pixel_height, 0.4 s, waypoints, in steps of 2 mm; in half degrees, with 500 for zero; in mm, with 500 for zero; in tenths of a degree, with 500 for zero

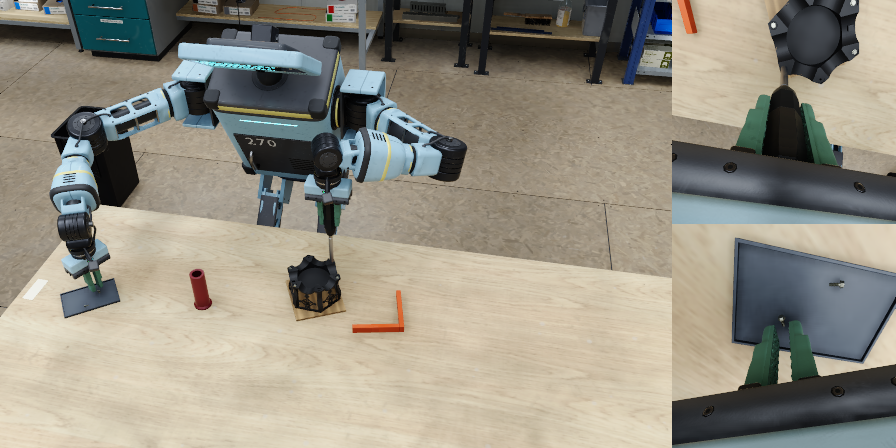R -698 1314 1357, 0 100 0, -67 0 -74, 12. L -47 1109 1366, 0 100 1, -97 0 23, 28. Base. Camera 2098, -2 64 77, 100 3 0

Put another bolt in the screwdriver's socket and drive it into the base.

R095286388500499500500 L329217497500500500472 B500500500
